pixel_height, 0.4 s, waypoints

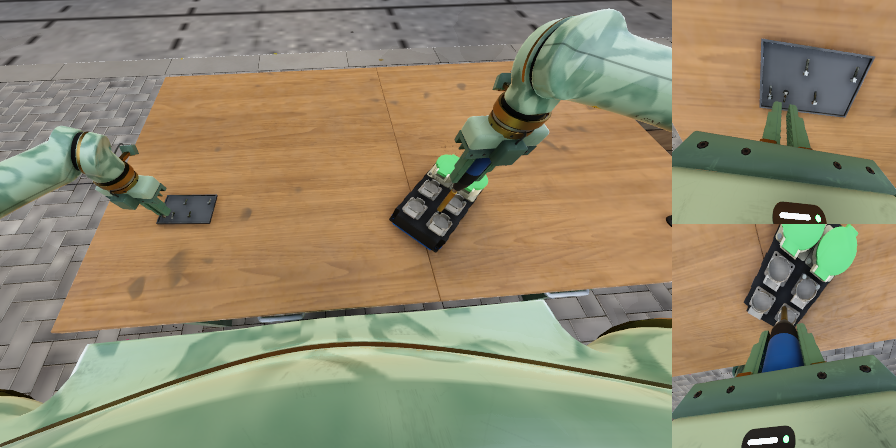R 261 353 290, 0 100 2, 100 0 9, 36. L -463 514 303, 0 100 0, 100 0 -8, 9. Base. Camera 561, 0 89 45, 100 0 0

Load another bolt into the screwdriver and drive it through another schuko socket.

R465177200500500500490 L161209047500500500501 B500500500
